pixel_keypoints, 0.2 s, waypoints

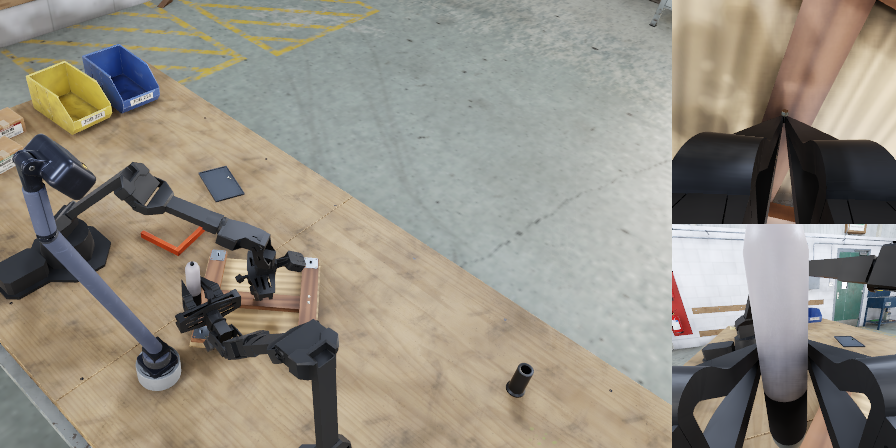R -335 135 1480, -57 -64 52, 81 -34 47, 32. L -201 191 1672, -11 72 69, -28 -69 67, 2. Camera 1339, 10 -72 -69

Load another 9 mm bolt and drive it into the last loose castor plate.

R379641499347590501363580498 L424561500422605498423610502
